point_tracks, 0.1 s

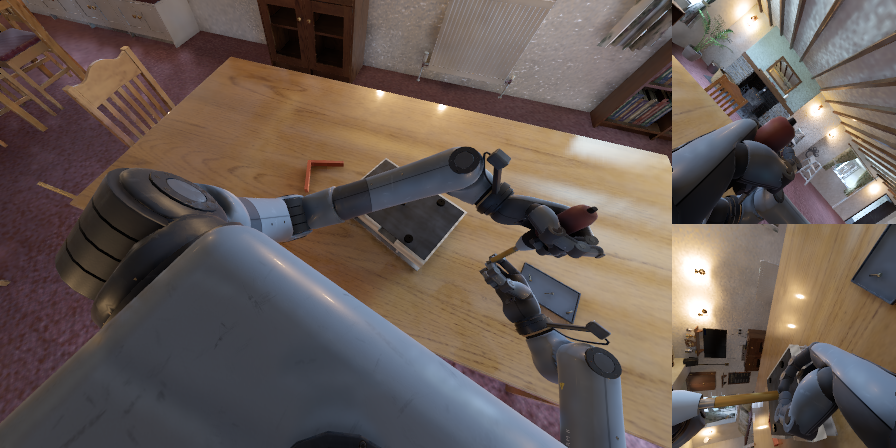R 350 84 527, -72 -69 7, 45 -38 81, 0, tips 18 39 107, 24 50 109, 6 44 68, -13 42 60. L 360 60 337, 9 87 -48, -100 8 -3, 0, tips 38 -57 105, 24 -36 71, 6 -35 70, -12 -31 65. Base. Head 35 62. Camera 650, 0 -47 -88
0: (527.3, 296.5, 0.519)
1: (487.2, 261.5, 0.519)
2: (486.4, 257.1, 0.535)
3: (0.018, 0.039, 0.107)
4: (0.024, 0.050, 0.109)
5: (0.006, 0.044, 0.068)
6: (-0.013, 0.042, 0.060)
10: (537.0, 197.3, 0.395)
11: (572.1, 264.5, 0.337)
12: (585.2, 263.3, 0.337)
13: (0.038, -0.057, 0.105)
14: (0.024, -0.036, 0.071)
15: (0.006, -0.035, 0.070)
16: (-0.012, -0.031, 0.065)
base: (0.000, 0.000, 0.000)
head: (0.611, 1.086)

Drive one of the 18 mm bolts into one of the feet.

0: (529.5, 296.6, 0.513)
1: (486.8, 261.5, 0.519)
2: (486.2, 257.3, 0.535)
3: (0.019, 0.043, 0.105)
4: (0.024, 0.047, 0.108)
10: (537.7, 197.2, 0.393)
11: (572.9, 264.7, 0.336)
12: (586.1, 263.5, 0.336)
13: (0.037, -0.060, 0.104)
14: (0.025, -0.046, 0.056)
15: (0.006, -0.043, 0.057)
16: (-0.013, -0.041, 0.053)
head: (0.609, 1.086)
